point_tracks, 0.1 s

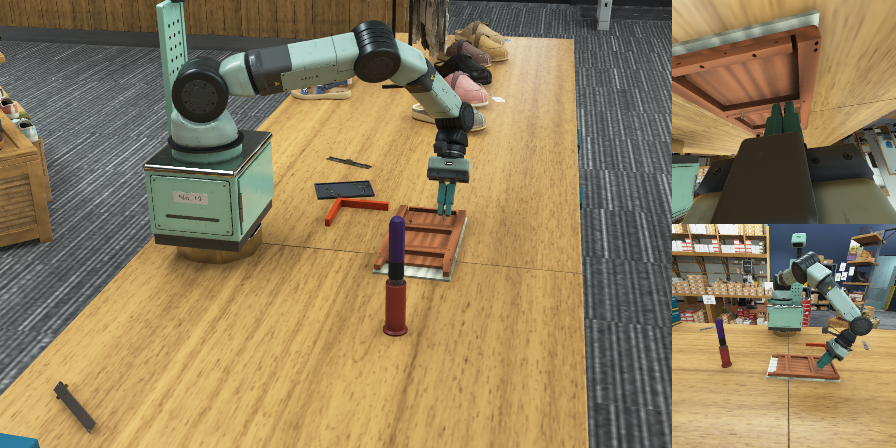R 253 -31 2045, -12 99 -11, 97 9 -23, 6. Camera 901, -1 -90 -43
0: (449.0, 159.4, 2.059)
1: (437.9, 209.2, 2.048)
2: (449.1, 210.2, 2.042)

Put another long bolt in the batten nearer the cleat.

0: (448.7, 160.8, 2.056)
1: (436.4, 210.6, 2.046)
2: (449.9, 211.8, 2.039)
